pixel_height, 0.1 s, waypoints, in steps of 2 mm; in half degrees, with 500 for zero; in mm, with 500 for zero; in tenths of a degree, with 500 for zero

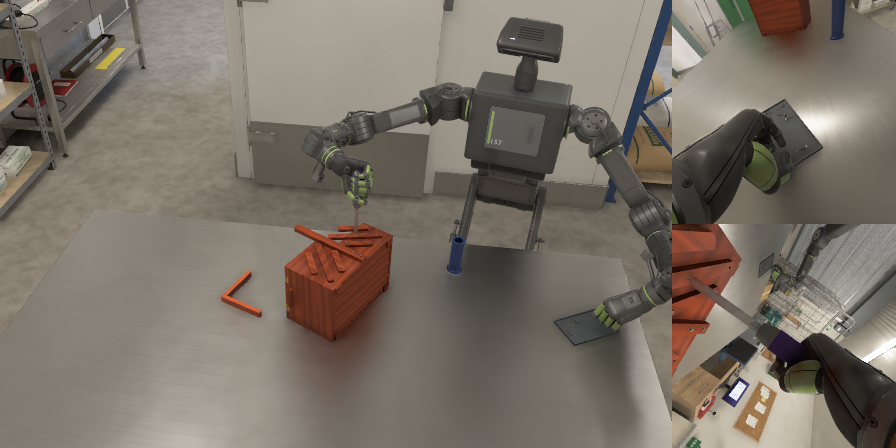R 74 971 1396, 8 18 -98, 99 12 10, 0, tips 35 63 103, 20 36 69, 5 35 69, -9 32 64, -21 38 54. L 760 1308 1323, -6 96 29, 98 0 21, 1, tips 18 -35 106, 19 -58 108, 7 -44 75, -10 -40 66, -21 -39 60. Base. Camera 2090, 1 60 80, 100 -1 0

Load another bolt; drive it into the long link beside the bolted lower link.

R359201557500500500500t499503499i502508489m501508490r498511488l500500499 L605318391500499500501t500501500m500500500r500499500l500500500 B500501500
